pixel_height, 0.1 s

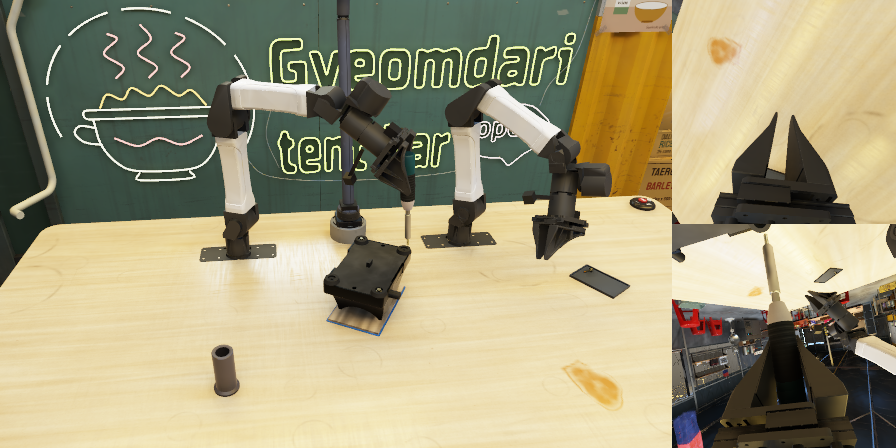R 157 494 1029, 79 52 -33, 39 -2 92, 31. L 466 642 997, -14 83 -53, -49 41 77, 17. Camera 761, 0 49 87, 100 -1 0

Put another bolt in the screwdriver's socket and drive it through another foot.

R405187265499496502489 L554256106509499493500
